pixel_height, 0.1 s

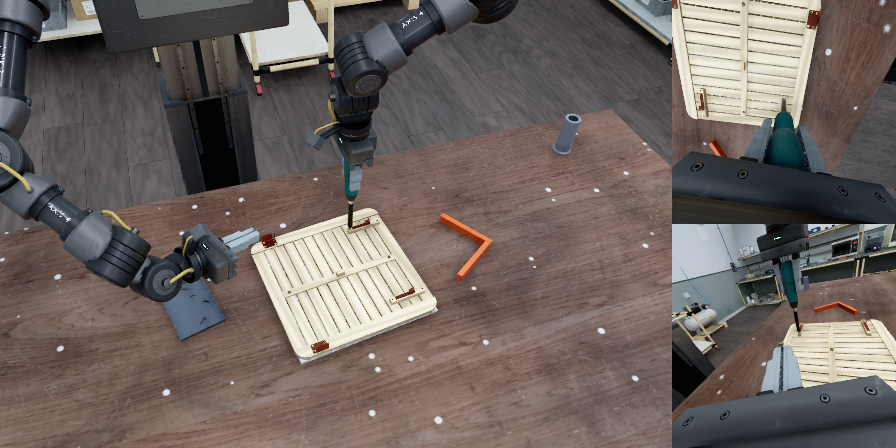R -158 853 740, 70 23 67, 69 0 -72, 2. L 38 822 873, 0 100 0, -31 0 95, 34. Base. Camera 1007, 1 74 67, 100 -1 0

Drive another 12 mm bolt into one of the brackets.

R250235155500500500501 L350169210500498500466 B500500500
